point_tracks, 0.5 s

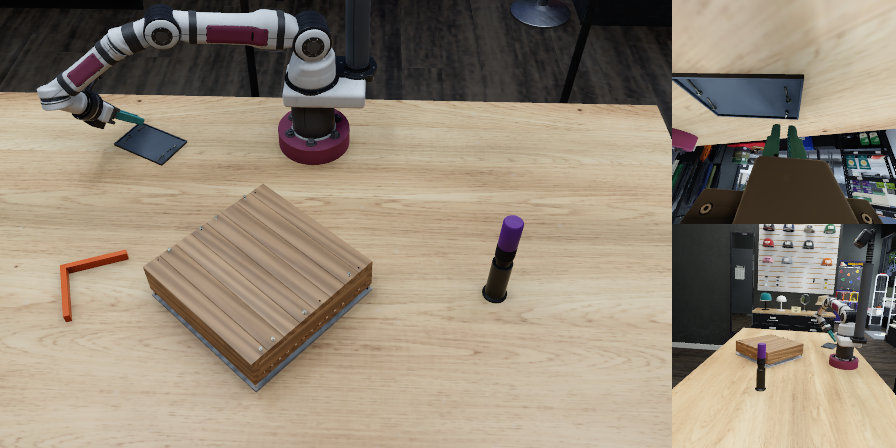R -483 -253 1636, 43 6 90, -80 -43 41, 10. Camera 1080, -1 -67 -74
0: (97.9, 107.8, 1.528)
1: (139.3, 120.5, 1.630)
2: (130.8, 115.9, 1.642)

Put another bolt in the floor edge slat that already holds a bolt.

0: (98.4, 108.9, 1.530)
1: (139.4, 121.4, 1.633)
2: (130.8, 116.7, 1.645)
